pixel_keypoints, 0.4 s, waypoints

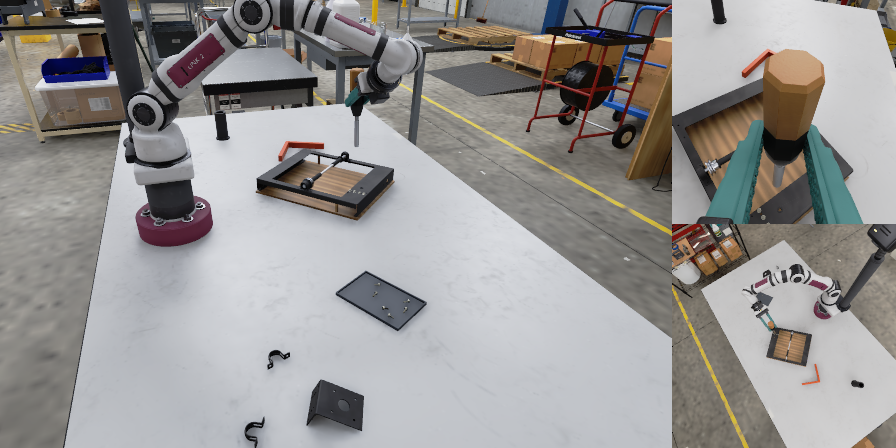R 49 -291 1065, -31 7 95, 92 -21 32, 30. Camera 575, 1 -86 -52

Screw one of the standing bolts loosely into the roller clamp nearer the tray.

R559341498532363502539362493
